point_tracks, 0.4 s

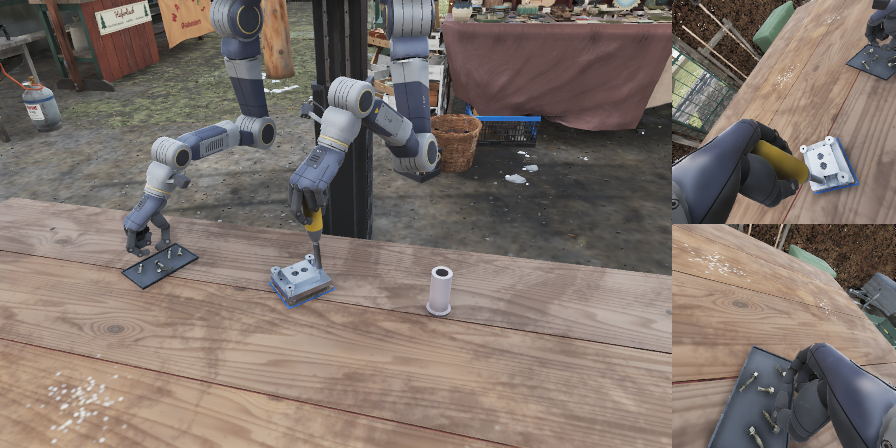R -427 69 1102, 14 89 43, -76 37 -53, 4, tips 18 33 106, 18 61 108, 6 43 73, -10 40 66, -21 39 59. L -48 -20 935, 7 84 54, 71 -42 57, 24, tips 14 -25 125, 23 -64 125, 5 -64 123, -10 -43 56, -21 -42 51. Base. Camera 662, -4 -84 -54
0: (136.4, 205.8, 1.051)
1: (157.6, 250.4, 1.108)
2: (147.7, 254.6, 1.096)
3: (0.018, 0.033, 0.106)
4: (0.018, 0.061, 0.108)
5: (0.006, 0.043, 0.073)
6: (-0.010, 0.040, 0.066)
7: (-0.021, 0.039, 0.059)
10: (304.7, 157.8, 0.870)
11: (319.1, 208.4, 0.948)
12: (302.6, 217.6, 0.922)
13: (0.014, -0.025, 0.125)
14: (0.023, -0.064, 0.125)
15: (0.005, -0.064, 0.123)
16: (-0.010, -0.043, 0.056)
17: (-0.021, -0.042, 0.051)
base: (0.000, 0.000, 0.000)

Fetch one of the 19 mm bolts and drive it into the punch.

0: (136.3, 206.0, 1.051)
1: (157.5, 250.6, 1.108)
2: (147.7, 254.7, 1.096)
5: (0.006, 0.043, 0.074)
10: (305.2, 159.2, 0.872)
11: (316.8, 210.9, 0.946)
12: (306.0, 217.0, 0.929)
13: (0.020, -0.054, 0.115)
14: (0.021, -0.049, 0.119)
15: (0.005, -0.051, 0.117)
16: (-0.011, -0.043, 0.056)
